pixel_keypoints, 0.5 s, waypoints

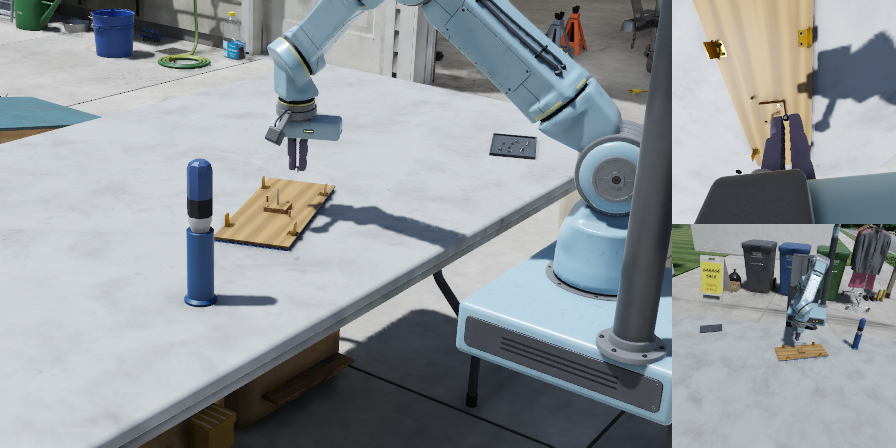R -70 -108 1857, -2 89 46, 99 9 -12, 6. Base. Camera 680, 4 -93 -37

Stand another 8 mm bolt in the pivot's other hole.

R428351474424435486436436487 B500500500
